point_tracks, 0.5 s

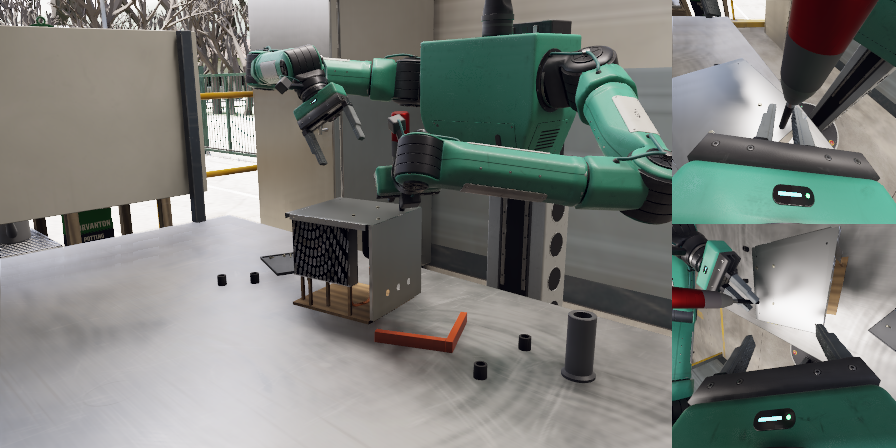R 8 -159 1245, 40 88 -24, -76 47 44, 90. L 122 -55 1145, -3 21 98, 100 -8 5, 24. Camera 438, -3 -97 -24
0: (316.2, 97.4, 1.274)
1: (359.9, 131.7, 1.221)
2: (318.9, 159.7, 1.270)
10: (409.0, 175.9, 1.028)
11: (410.6, 192.9, 1.146)
12: (387.8, 194.7, 1.144)

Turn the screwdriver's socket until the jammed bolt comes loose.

0: (316.0, 97.5, 1.274)
1: (359.8, 131.8, 1.221)
2: (318.8, 159.7, 1.270)
10: (398.5, 176.6, 1.029)
11: (411.1, 193.5, 1.144)
12: (388.0, 194.3, 1.149)
